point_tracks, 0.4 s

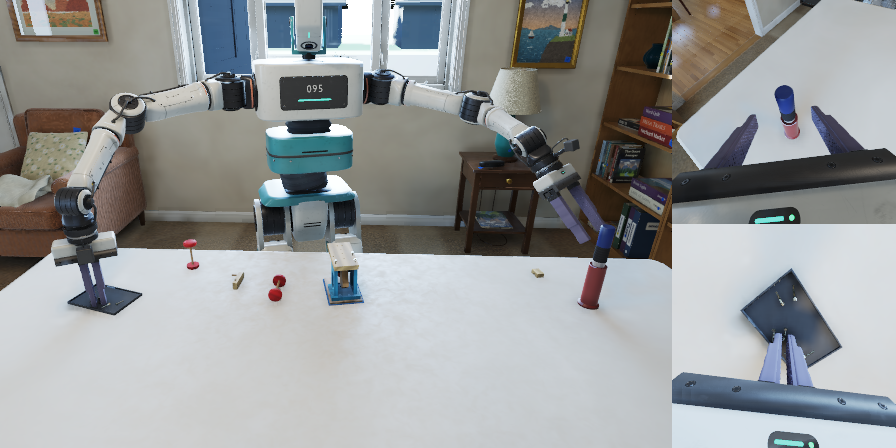R -584 186 1125, 0 91 41, 91 -17 39, 8. L 607 16 1090, 49 85 -18, -73 29 -62, 89. Base. Camera 642, 0 -91 -40
0: (86.8, 255.4, 1.076)
1: (91.1, 299.9, 1.120)
2: (103.9, 297.2, 1.131)
10: (561.1, 187.5, 1.111)
11: (581.0, 236.9, 1.056)
12: (598.9, 223.3, 1.123)
base: (0.000, 0.000, 0.000)

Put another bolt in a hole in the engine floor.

0: (86.7, 255.8, 1.077)
1: (92.9, 300.0, 1.122)
2: (102.1, 298.0, 1.130)
10: (561.0, 187.5, 1.111)
11: (581.0, 236.8, 1.056)
12: (598.9, 223.2, 1.123)
